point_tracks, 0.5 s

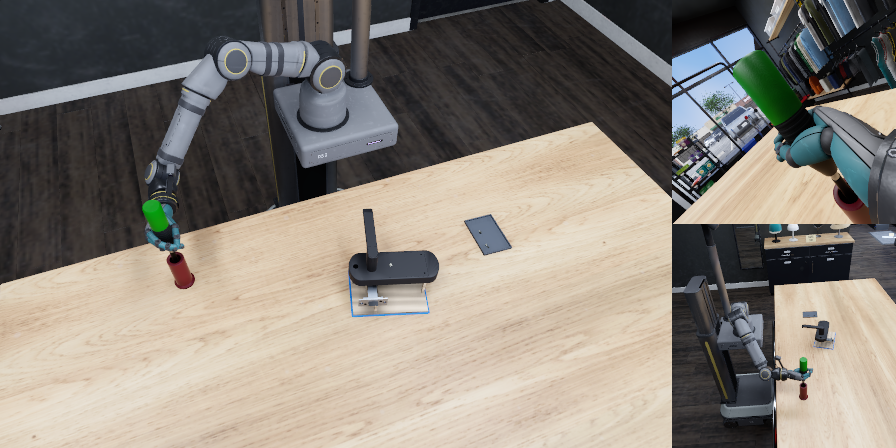R -330 44 1040, 77 55 -33, -64 58 -51, 0, tips 14 42 100, 19 49 102, 4 34 101. Base. Camera 1789, 0 -62 -79
0: (140.7, 212.9, 1.080)
1: (181.0, 241.3, 1.045)
2: (173.4, 247.0, 1.035)
3: (0.014, 0.042, 0.100)
4: (0.019, 0.049, 0.102)
5: (0.004, 0.034, 0.101)
base: (0.000, 0.000, 0.000)

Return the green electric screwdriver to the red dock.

0: (145.4, 222.5, 1.107)
1: (184.8, 250.7, 1.073)
2: (177.4, 256.3, 1.062)
3: (0.005, 0.052, 0.095)
4: (0.018, 0.044, 0.100)
5: (0.005, 0.038, 0.104)
